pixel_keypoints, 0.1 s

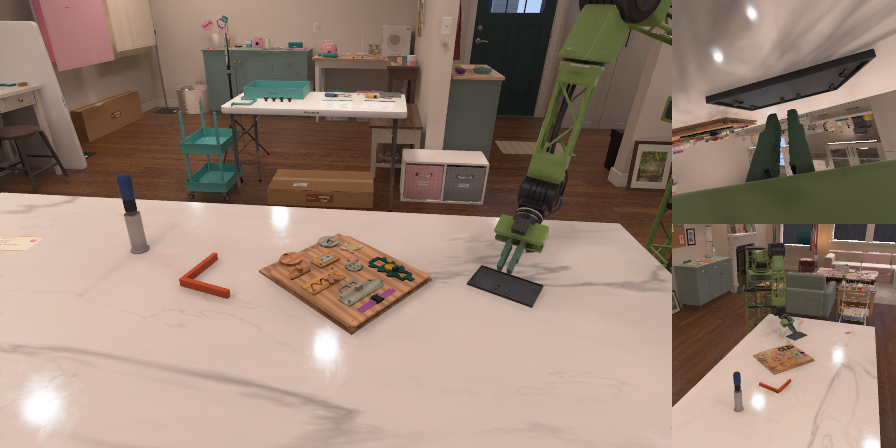R 390 111 1016, -51 79 -34, 79 28 -55, 11. Base. Camera 593, 0 -89 -45

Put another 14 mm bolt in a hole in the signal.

R681518491655576491669583491 B500500500
